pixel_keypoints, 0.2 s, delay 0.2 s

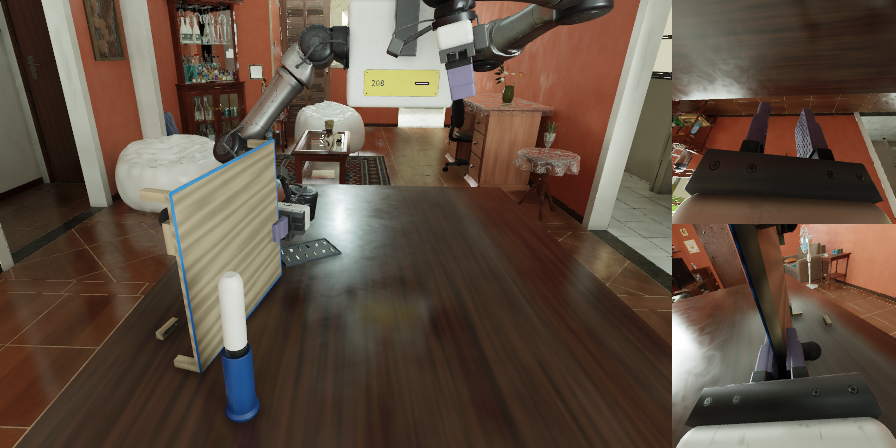R -132 15 846, -28 37 -88, -96 -12 25, 10. L 217 -229 699, 24 92 30, 31 -37 88, 34. Base. Camera 466, 1 -92 -39

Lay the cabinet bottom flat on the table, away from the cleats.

R482478503469508504460507501 L615186499626297499625301499 B500500500
